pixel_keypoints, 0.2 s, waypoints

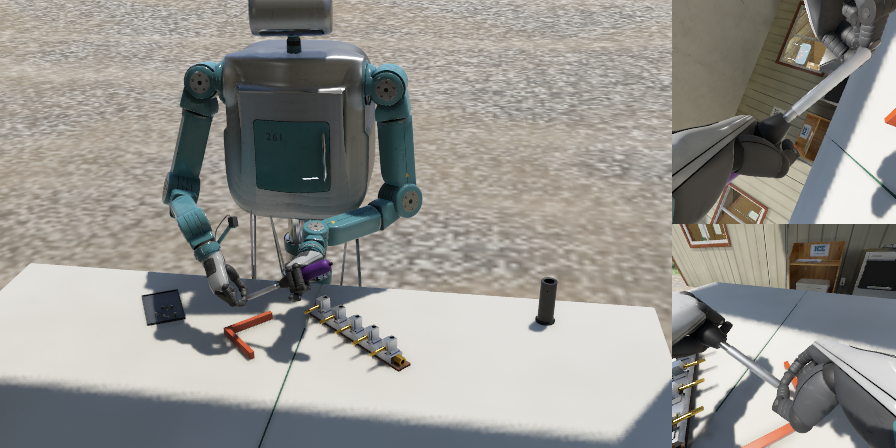R -213 183 1907, 65 64 40, -10 60 -79, 0, tips 17 42 106, 19 55 108, 6 45 63. L -73 181 1822, 18 89 -41, 41 31 86, 0, tips 35 -64 103, 20 -37 68, 5 -37 67. Base. Camera 1841, -2 -90 -43

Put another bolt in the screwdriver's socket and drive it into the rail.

R375566500411608500410617500t503513492i504485488m500500500 L458545501468618501464615501t499498499i502492490m500490490
